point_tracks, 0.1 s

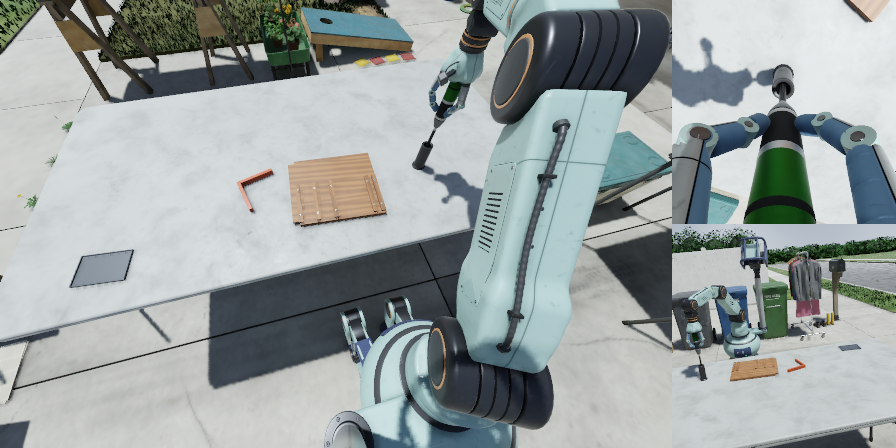R 311 -334 644, 1 46 89, -23 -86 45, 27, tips 0 -22 146, 17 10 147, -20 13 146. Base. Head -14 62. Camera 650, 0 -47 -88
0: (464.2, 60.5, 0.537)
1: (446.8, 111.9, 0.633)
2: (439.5, 101.6, 0.654)
3: (0.000, -0.022, 0.146)
4: (0.017, 0.010, 0.147)
5: (-0.020, 0.013, 0.146)
base: (0.000, 0.000, 0.000)
head: (-0.245, 1.081)

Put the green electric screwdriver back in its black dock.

0: (457.5, 75.1, 0.566)
1: (440.8, 120.4, 0.665)
2: (436.1, 113.4, 0.680)
3: (0.000, 0.007, 0.129)
4: (-0.017, -0.010, 0.120)
5: (0.014, -0.009, 0.120)
head: (-0.247, 1.079)
